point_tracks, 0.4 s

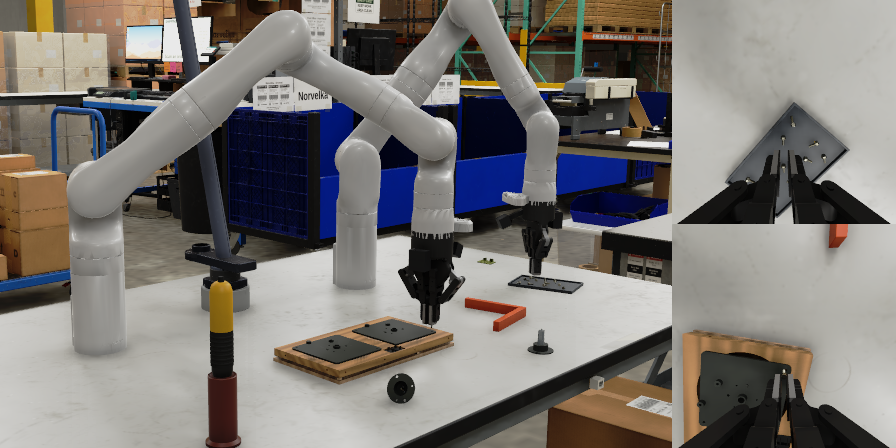R 170 155 1660, -1 98 19, 81 12 -57, 5. L 454 90 2102, -2 99 17, -18 -17 97, 8. Camera 1275, 1 -98 -18
0: (431.1, 244.0, 1.638)
1: (423.1, 308.0, 1.668)
2: (435.3, 310.4, 1.653)
10: (537.1, 210.4, 2.082)
11: (532.0, 261.2, 2.116)
12: (536.8, 263.8, 2.088)

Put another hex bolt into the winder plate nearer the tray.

0: (431.2, 244.0, 1.638)
1: (424.4, 308.3, 1.666)
2: (434.0, 310.2, 1.655)
10: (537.0, 215.4, 2.082)
11: (532.1, 265.8, 2.117)
12: (537.0, 268.6, 2.089)
